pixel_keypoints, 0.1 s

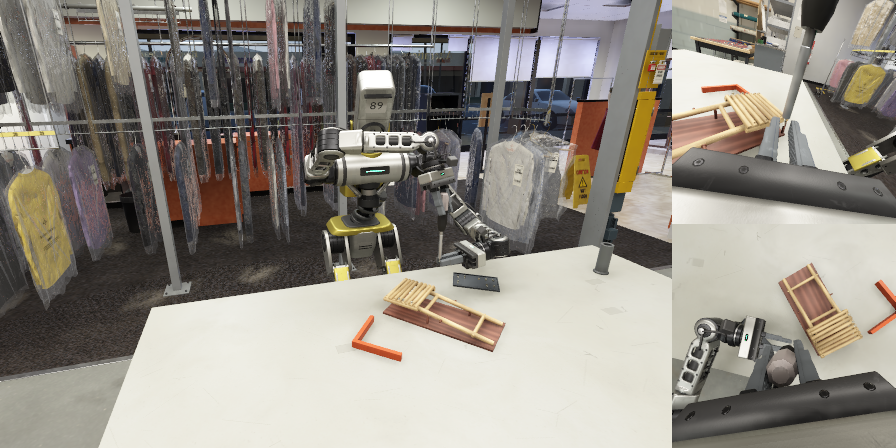R 330 -42 1120, 27 96 3, -78 23 -58, 27. L 340 119 1187, -96 22 -17, -24 -32 92, 14. Base. Camera 630, -2 -94 -34

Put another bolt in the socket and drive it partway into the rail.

R597421500609476493606478507 L640540501605550501610556501 B500500500
